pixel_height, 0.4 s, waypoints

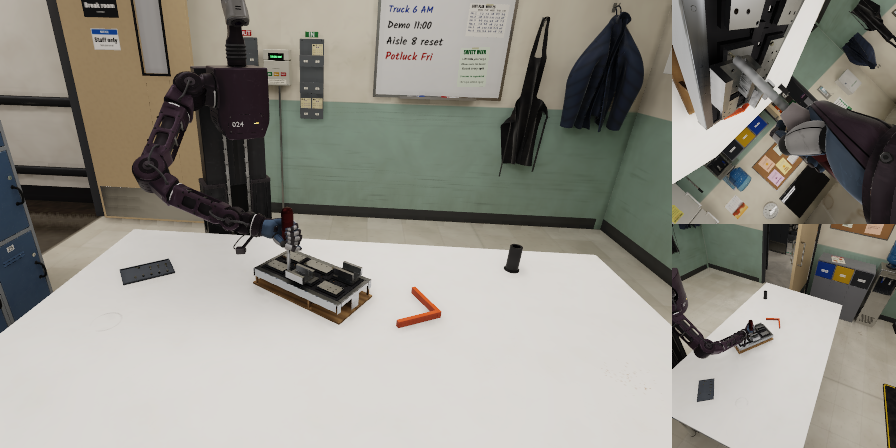R -85 495 969, 70 11 -71, 68 18 71, 0, tips 31 55 85, 17 28 62, 5 27 62, -7 23 59, -17 23 58. Base. Camera 671, 1 41 91, 100 -2 0

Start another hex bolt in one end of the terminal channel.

R298245176501500499500t498503499i503510483m499510485r499512483l499512479 B500500500
